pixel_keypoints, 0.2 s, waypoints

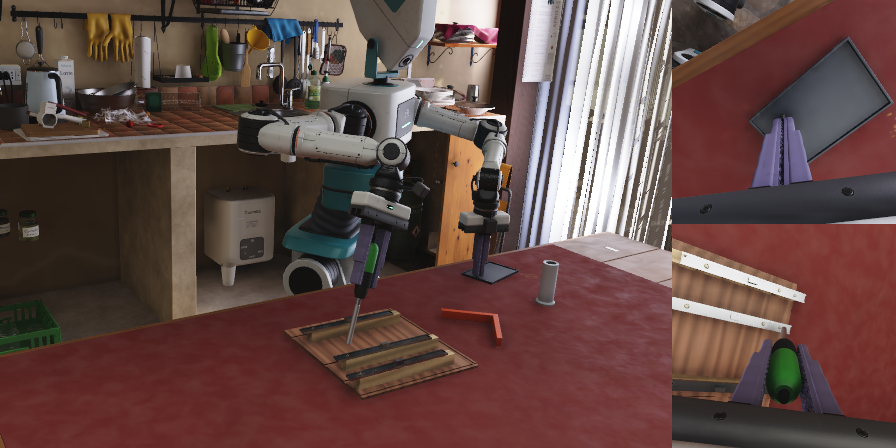R 55 111 1436, -24 97 -9, -72 -23 -66, 30. L 391 129 1994, -5 95 29, 96 -3 28, 2. Base. Camera 702, 5 -95 -29

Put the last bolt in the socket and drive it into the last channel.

R549495503543585502531581506 L646496497644557496640558497 B500500500
